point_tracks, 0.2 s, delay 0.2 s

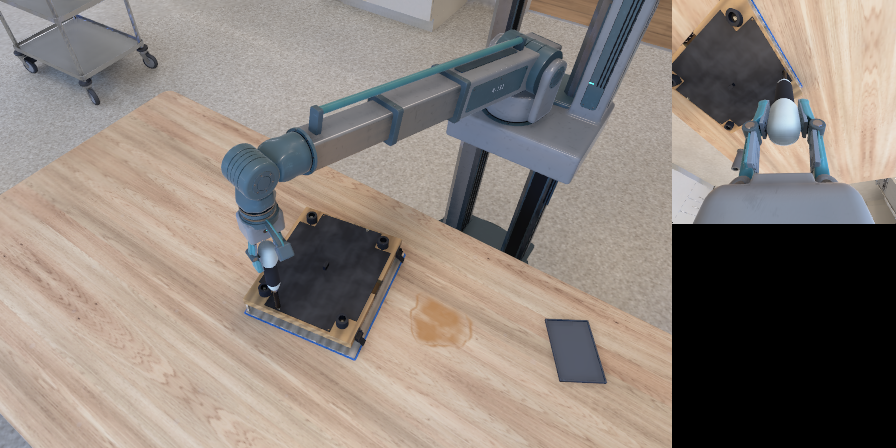R -130 65 979, 3 65 76, -83 44 -35, 36. Base. Camera 1032, -2 -65 -76
0: (259.0, 215.6, 0.888)
1: (280.2, 250.3, 0.989)
2: (255.0, 263.7, 0.969)
base: (0.000, 0.000, 0.000)

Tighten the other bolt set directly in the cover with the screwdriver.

0: (259.5, 216.2, 0.890)
1: (272.6, 255.0, 0.985)
2: (263.6, 259.8, 0.978)
